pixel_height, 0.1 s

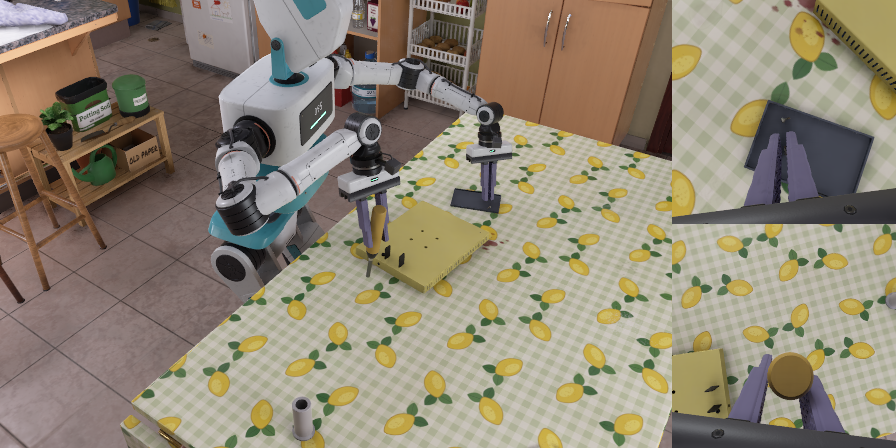R 75 886 1103, 12 98 -18, -87 1 -50, 31. L 453 1124 1603, 5 97 -25, -98 0 -20, 8. Base. Camera 1153, -1 61 79, 100 2 0

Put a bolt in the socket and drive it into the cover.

R383224268500481497469 L487195028500500500501 B500500500
